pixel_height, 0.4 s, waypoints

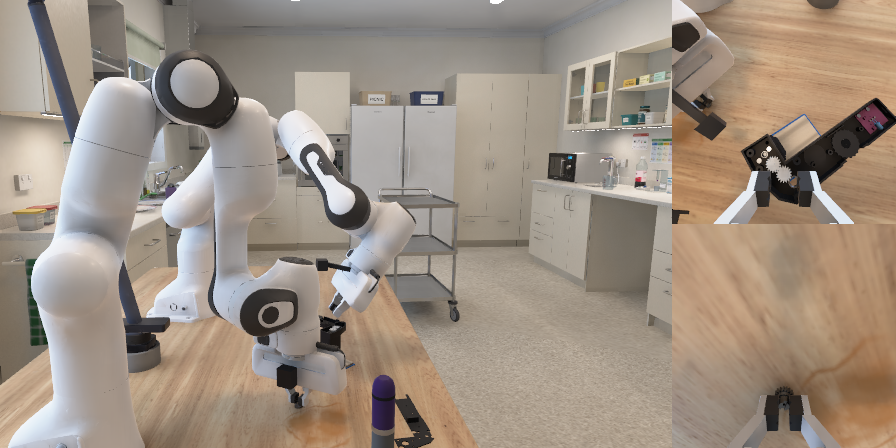R -76 501 897, 0 100 0, 89 0 -46, 8. L 0 382 1086, -59 80 -14, -23 0 97, 22. Camera 524, 0 16 99, 100 0 0

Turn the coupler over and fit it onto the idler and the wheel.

R298392033510525503497 L335304151500499500500
